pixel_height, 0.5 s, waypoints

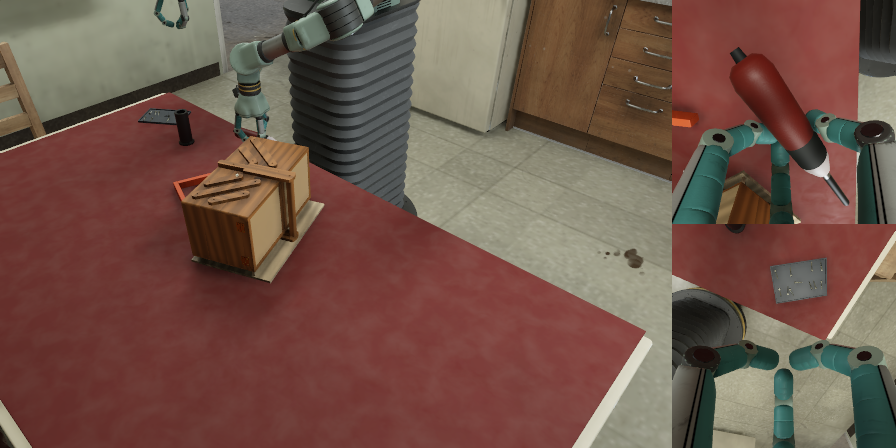R -496 547 1710, -10 99 -2, -68 -5 74, 12, tips 0 -14 132, 12 7 132, -12 7 133. L -235 765 1384, 0 100 0, 44 0 90, 21, tips 0 31 146, 8 -9 142, -8 -9 142. Base. Camera 835, 0 61 79, 100 1 0

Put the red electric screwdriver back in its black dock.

R176026288500499499499t500500500i499499501m500501500 L253123123506481499485t500469485i497521493m502520492 B500500500
